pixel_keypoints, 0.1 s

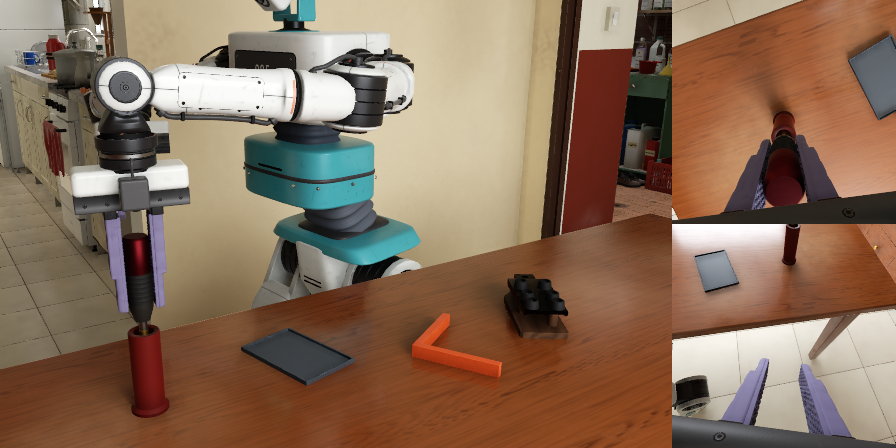R -354 -25 1204, 14 94 -30, -97 7 -22, 40. L -241 91 834, 0 96 28, 92 -11 37, 32. Base. Camera 480, 0 -96 -29

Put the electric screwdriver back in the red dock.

R298387500 L297470501322607499288614503 B500500500
